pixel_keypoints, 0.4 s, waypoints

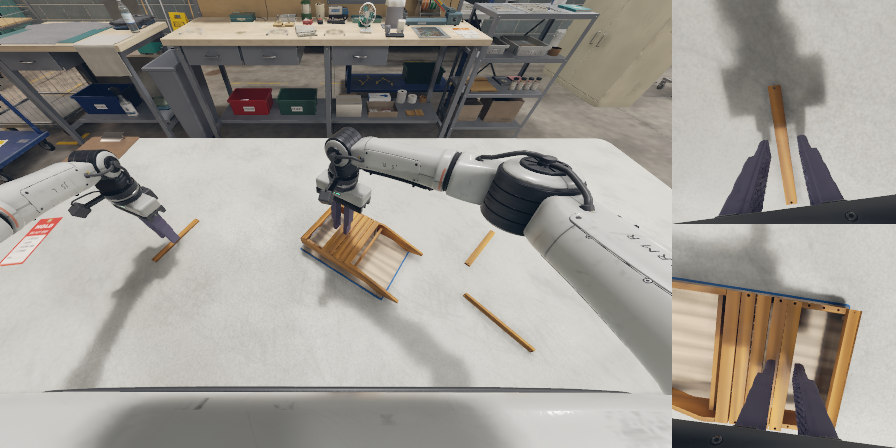R 17 7 647, 0 62 79, -82 -44 35, 23. L -508 34 678, 0 62 79, -92 -31 24, 34. Base. Head 0 52. Camera 591, 0 -62 -79

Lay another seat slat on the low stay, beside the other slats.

L316482542335516534345523538 E500501
